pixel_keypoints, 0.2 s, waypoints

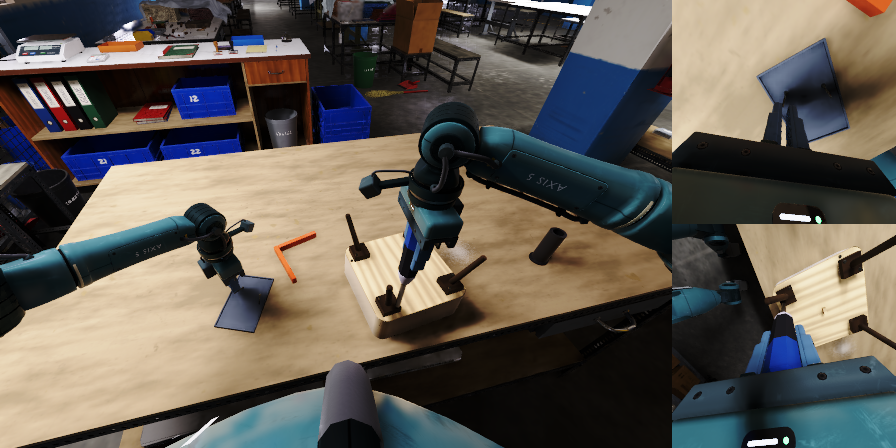R 130 50 464, 0 73 68, -14 -68 72, 31. L -252 148 681, 1 73 69, 66 51 -55, 8. Base. Head 2 43. Camera 612, 0 -73 -68

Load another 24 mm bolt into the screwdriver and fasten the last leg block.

R593457498579550524574536475 L383540501401595498394582504 B500500500 E501500
